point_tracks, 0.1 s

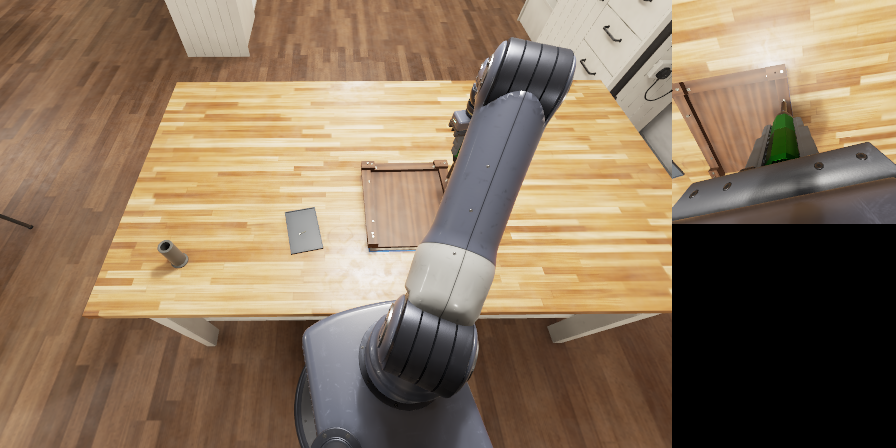R 356 -212 882, 0 52 85, 99 -13 8, 30. Base. Camera 1581, 0 -51 -86
0: (477.2, 113.2, 0.779)
1: (452.3, 149.1, 0.880)
2: (469.0, 147.1, 0.884)
base: (0.000, 0.000, 0.000)

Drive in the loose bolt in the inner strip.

0: (476.5, 114.8, 0.784)
1: (456.8, 149.7, 0.885)
2: (463.6, 148.9, 0.887)
